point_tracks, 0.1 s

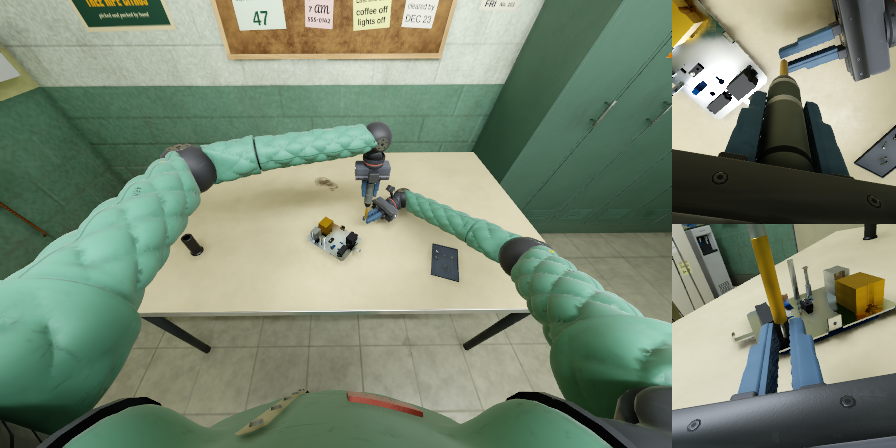R 128 -20 921, -81 46 -35, -58 -61 54, 11. L 120 -112 810, 0 67 74, 100 -1 1, 30. Base. Head -1 47. Camera 735, 0 -67 -74
0: (387.5, 205.6, 0.963)
1: (368.7, 220.5, 0.913)
2: (363.7, 216.0, 0.930)
10: (372.1, 163.0, 0.721)
11: (375.0, 191.8, 0.810)
12: (361.3, 192.0, 0.809)
base: (0.000, 0.000, 0.000)
head: (-0.011, 0.825)

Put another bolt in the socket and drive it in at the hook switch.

0: (389.2, 204.4, 0.967)
1: (370.5, 219.2, 0.916)
2: (365.5, 214.7, 0.933)
10: (372.1, 161.1, 0.715)
11: (370.9, 190.4, 0.804)
12: (365.3, 190.5, 0.804)
